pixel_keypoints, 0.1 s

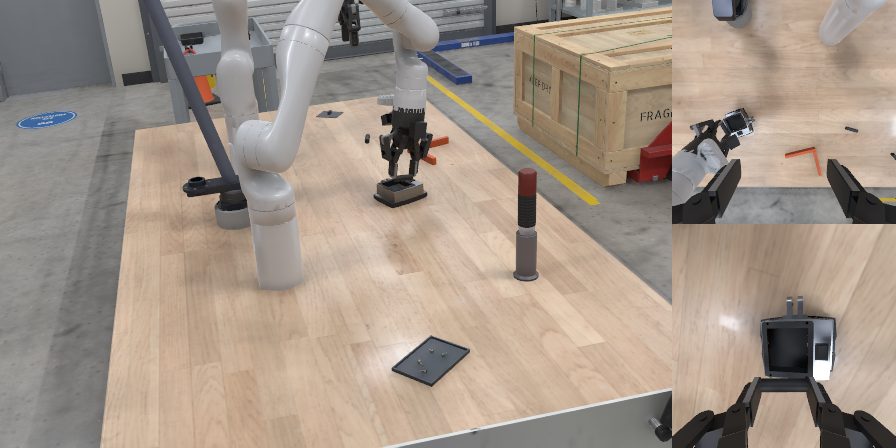R 159 -133 1860, -6 94 33, 87 -11 48, 48. L 35 -450 1928, 8 91 41, -20 -39 90, 85. Camera 753, -9 -91 -41

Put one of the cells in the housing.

R569343505553418505574415504
